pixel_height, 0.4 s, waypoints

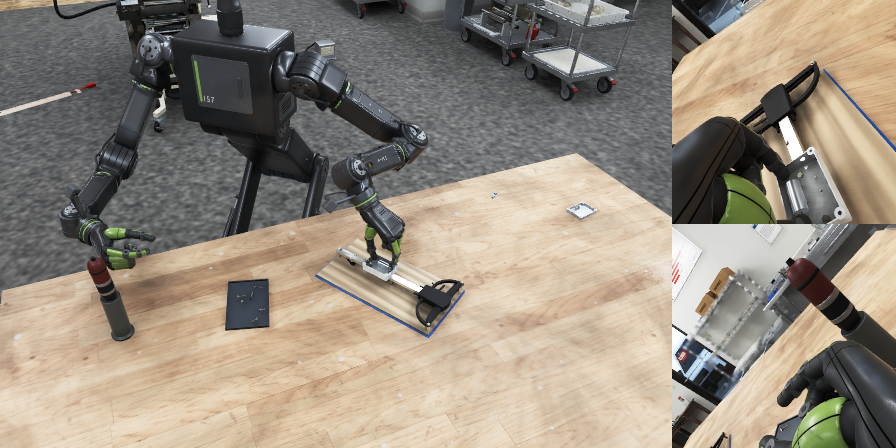R -412 767 893, 100 0 2, 2 0 -100, 16, tips 15 25 125, 15 69 125, 7 43 74, -10 40 66, -21 39 60. L 120 850 946, 5 100 -5, -80 7 60, 21, tips 17 -22 124, 15 -71 125, 6 -44 66, -10 -42 59, -22 -41 54. Base. Camera 907, 0 62 79, 100 -1 0

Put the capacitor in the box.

R145244140500500500499t500500500i500500500m500500500r500500500l500500500 L384247089500500500507t497505500i500497500m500500502r500501501l500500501 B500500500
